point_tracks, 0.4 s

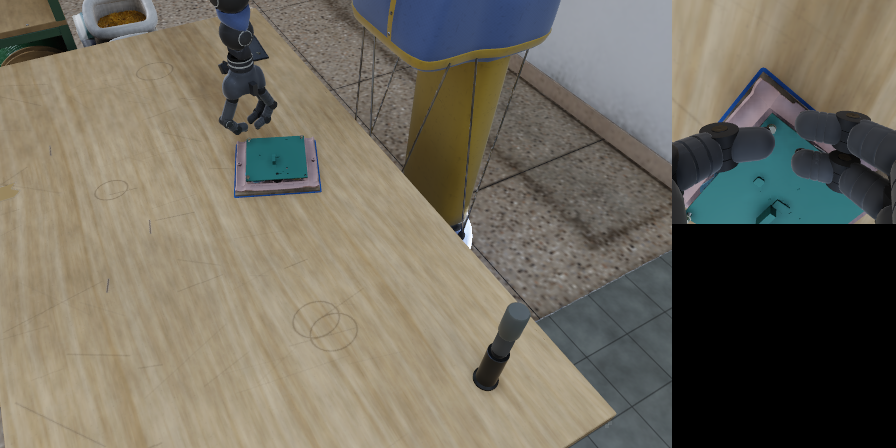R -224 -252 1374, -1 67 75, 73 -50 46, 12, tips 0 -18 159, 15 17 160, -15 16 160. Base. Camera 1696, 1 -66 -75
0: (243.2, 86.4, 1.284)
1: (243.7, 128.6, 1.366)
2: (253.7, 123.4, 1.381)
3: (0.000, -0.018, 0.159)
4: (0.015, 0.017, 0.160)
5: (-0.015, 0.016, 0.160)
base: (0.000, 0.000, 0.000)

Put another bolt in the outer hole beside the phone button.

0: (239.0, 66.2, 1.334)
1: (239.3, 107.4, 1.418)
2: (250.2, 103.8, 1.429)
